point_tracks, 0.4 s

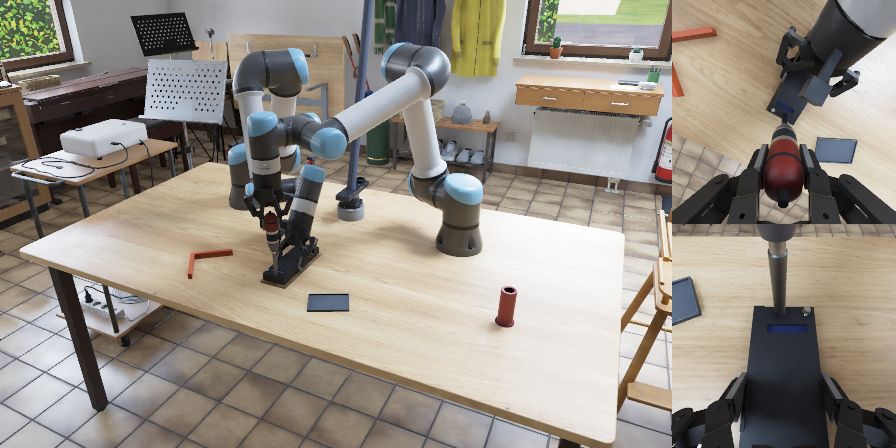R -140 112 1574, -25 96 -10, -89 -19 42, 72. L -179 -8 1432, 3 89 45, 100 -5 3, 34. Camera 819, -2 -90 -44
0: (299.0, 221.8, 1.586)
1: (301.9, 263.3, 1.555)
2: (276.1, 256.8, 1.593)
10: (266.3, 179.6, 1.379)
11: (279.9, 219.7, 1.433)
12: (260.3, 220.6, 1.432)

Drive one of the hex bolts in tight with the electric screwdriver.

0: (299.0, 221.7, 1.586)
1: (300.4, 262.8, 1.557)
2: (277.7, 257.1, 1.591)
10: (266.9, 181.8, 1.382)
11: (278.3, 222.0, 1.436)
12: (262.3, 222.6, 1.435)
